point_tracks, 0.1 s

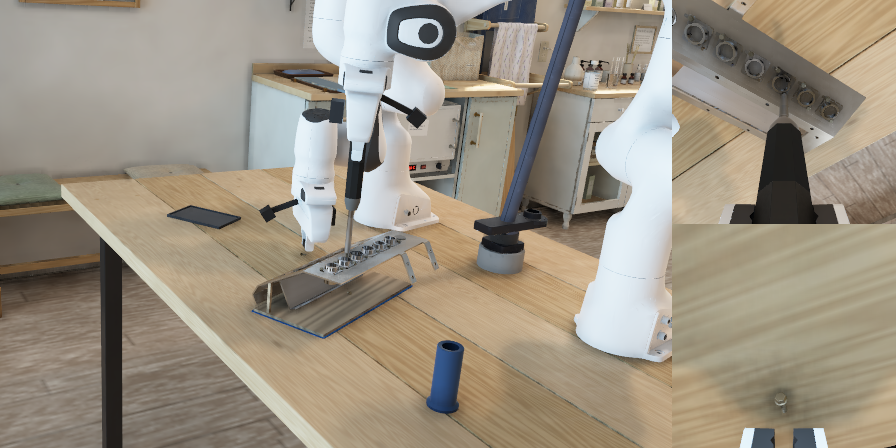R -61 41 1679, -9 95 30, -25 -32 92, 9. L 36 -126 1323, -10 94 32, -5 31 -95, 28. Camera 595, 8 -95 -31
0: (311.4, 188.6, 1.643)
1: (308.3, 244.4, 1.666)
2: (305.5, 239.8, 1.693)
10: (364.1, 78.3, 1.285)
11: (356.1, 152.2, 1.300)
12: (356.8, 145.9, 1.345)

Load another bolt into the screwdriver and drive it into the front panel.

0: (311.4, 188.6, 1.643)
1: (308.4, 244.4, 1.666)
2: (305.5, 239.8, 1.693)
10: (364.0, 79.5, 1.285)
11: (356.2, 151.5, 1.314)
12: (356.5, 148.9, 1.333)
